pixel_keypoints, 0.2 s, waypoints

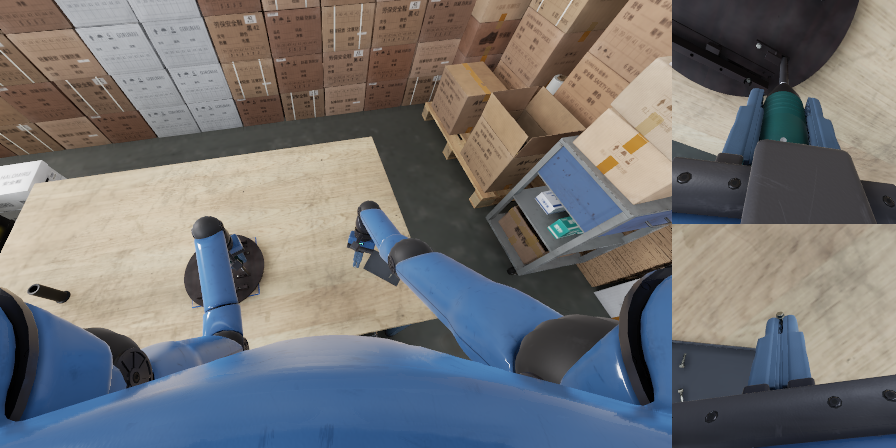R 78 147 970, -15 85 51, -96 -25 13, 2. L -342 128 882, 1 50 87, 86 -45 25, 36. Base. Camera 993, 0 -50 -87

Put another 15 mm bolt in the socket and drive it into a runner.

R527519500515556498514554498 L387533503407550501395560504 B500500500
